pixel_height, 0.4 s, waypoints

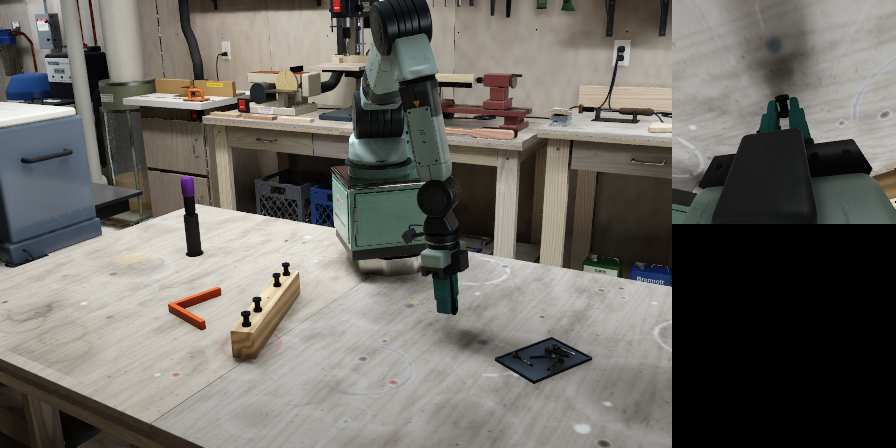R 203 568 1208, 8 99 -7, -62 0 -79, 17. Camera 627, -1 31 95, 100 3 0

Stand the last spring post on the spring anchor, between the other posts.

R381285085535500544483
